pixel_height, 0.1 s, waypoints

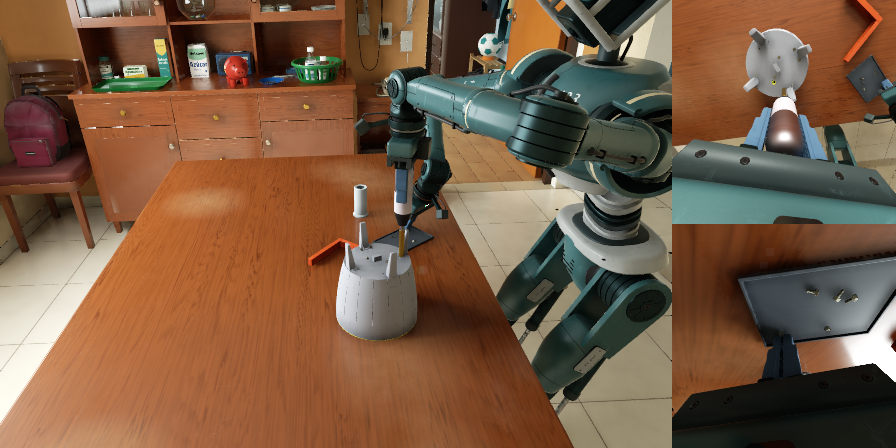R 184 698 1257, -29 91 29, -70 0 -71, 2. L 124 421 895, 0 100 0, 35 -1 94, 36. Base. Camera 716, -1 48 88, 100 3 0

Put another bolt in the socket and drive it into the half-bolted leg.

R405225016500501500514 L403191295500500500464 B500500500
